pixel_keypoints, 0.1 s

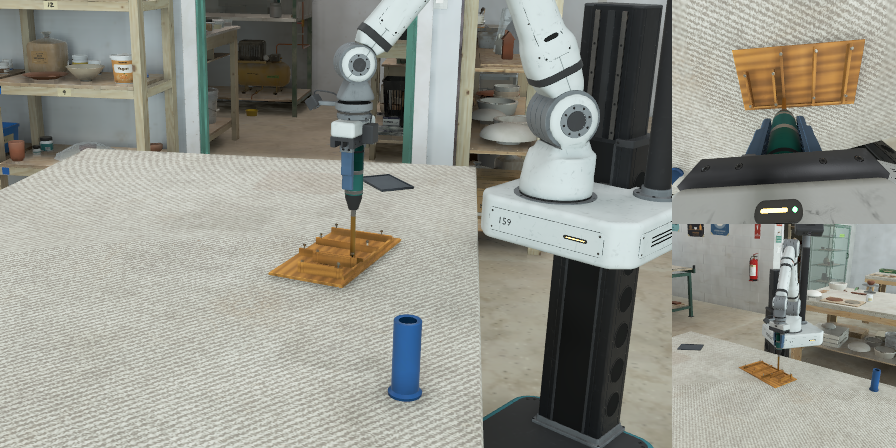R 31 -82 1617, -2 96 29, 40 -26 88, 35. Base. Camera 1335, 1 -95 -30

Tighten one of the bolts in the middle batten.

R517339499512435502520428496
